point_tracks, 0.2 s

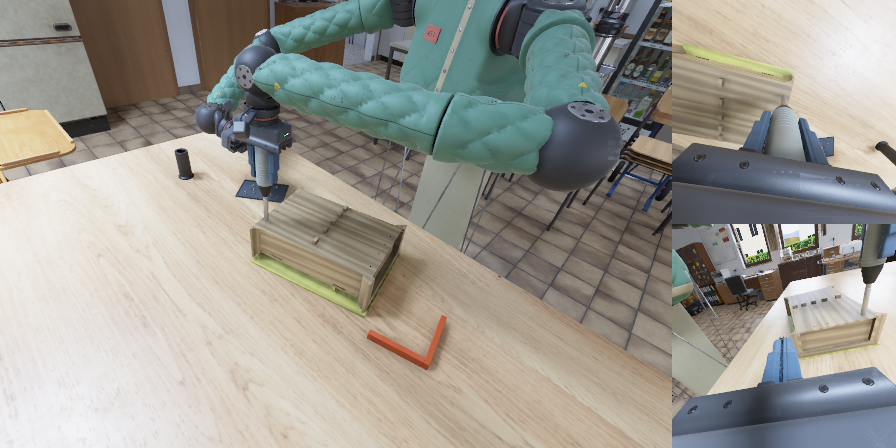R -191 -203 950, 84 50 -19, -47 52 -71, 2. L -155 -108 733, -10 78 62, -88 -36 32, 37. Base. Camera 621, 9 -77 -63
0: (233.5, 131.4, 0.973)
1: (269.4, 149.3, 0.957)
2: (264.7, 152.1, 0.942)
10: (261.1, 119.3, 0.658)
11: (252.7, 168.9, 0.742)
12: (274.0, 177.1, 0.724)
base: (0.000, 0.000, 0.000)

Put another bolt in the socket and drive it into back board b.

0: (233.5, 131.4, 0.973)
1: (269.3, 149.4, 0.957)
2: (264.8, 152.1, 0.942)
10: (261.9, 121.8, 0.661)
11: (254.6, 171.6, 0.742)
12: (272.2, 178.6, 0.728)
